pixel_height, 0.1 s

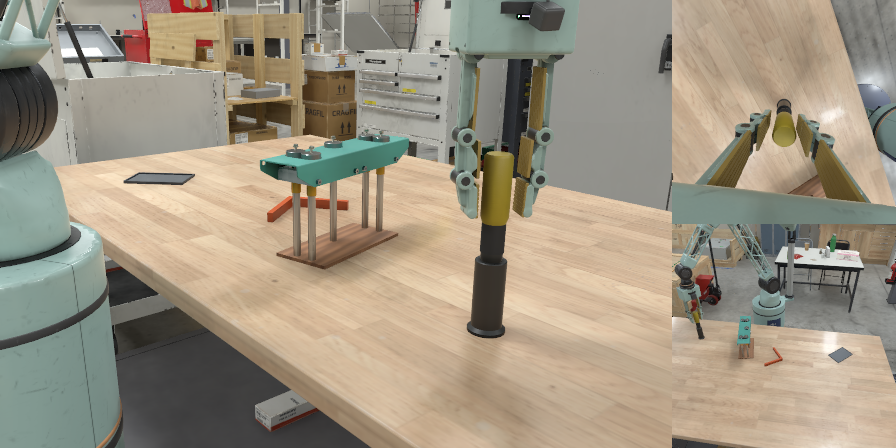R 192 193 744, 0 100 0, -100 0 -9, 52. Base. Camera 371, 0 30 96, 100 0 0

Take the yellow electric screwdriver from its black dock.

R496194178500500500460
